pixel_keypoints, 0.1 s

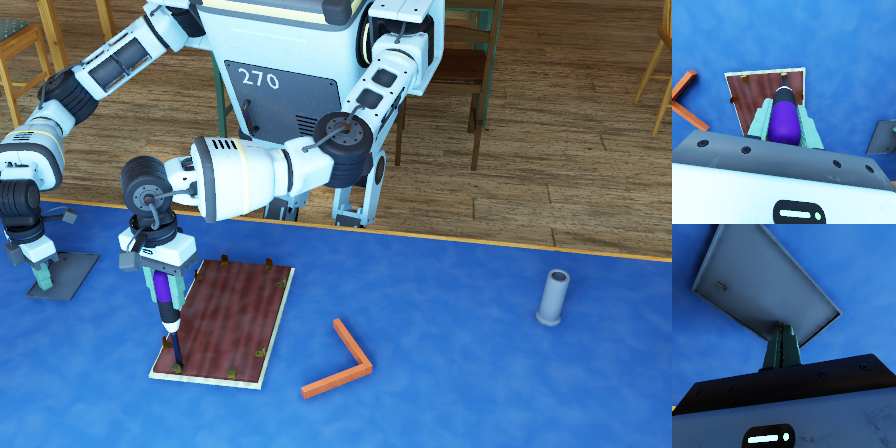R -598 119 1310, 1 81 58, 74 39 -55, 2. L -274 119 1042, 1 84 55, -91 -22 35, 32. Base. Camera 878, 0 -81 -59

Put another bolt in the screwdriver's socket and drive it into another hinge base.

R192513497208580496211585499 L331500533333594513342599523
